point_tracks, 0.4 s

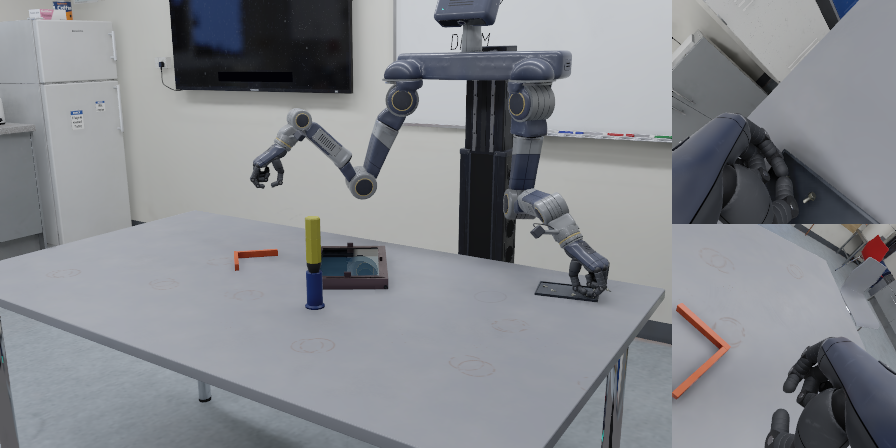R -211 -108 2148, 3 97 24, -95 10 -30, 8, tips 17 30 107, 18 63 108, 7 43 74, -10 40 66, -21 39 60. L 617 180 1694, 6 98 19, -64 -11 76, 0, tips 17 -38 106, 19 -53 107, 7 -43 69, -10 -41 61, -22 -40 55. Base. Camera 602, -2 -97 -24
0: (264.8, 149.5, 2.118)
1: (271.3, 187.6, 2.152)
2: (262.4, 188.4, 2.143)
3: (0.017, 0.030, 0.107)
4: (0.018, 0.063, 0.108)
5: (0.007, 0.043, 0.074)
6: (-0.010, 0.040, 0.066)
7: (-0.021, 0.039, 0.060)
10: (587.9, 248.7, 1.672)
11: (583.5, 295.7, 1.702)
12: (591.0, 297.3, 1.687)
13: (0.017, -0.038, 0.106)
14: (0.019, -0.053, 0.107)
15: (0.007, -0.043, 0.069)
16: (-0.010, -0.041, 0.061)
17: (-0.022, -0.040, 0.055)
base: (0.000, 0.000, 0.000)

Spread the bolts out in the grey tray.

0: (264.9, 149.5, 2.118)
1: (271.3, 187.6, 2.151)
2: (262.4, 188.4, 2.143)
10: (583.6, 247.1, 1.696)
11: (579.7, 293.4, 1.727)
12: (585.9, 295.2, 1.710)
13: (0.018, -0.041, 0.105)
14: (0.019, -0.052, 0.107)
